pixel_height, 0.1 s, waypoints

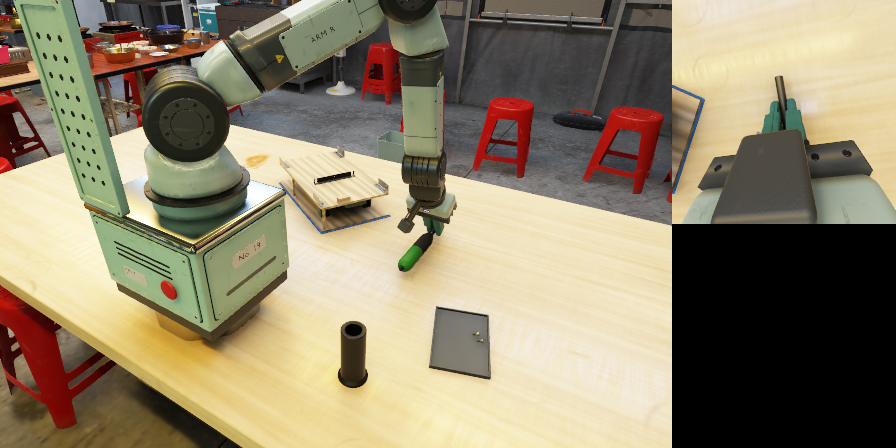R 227 546 894, 27 86 43, 84 0 -54, 11. Camera 579, 0 51 86, 100 1 0

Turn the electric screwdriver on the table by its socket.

R435224040500500500489
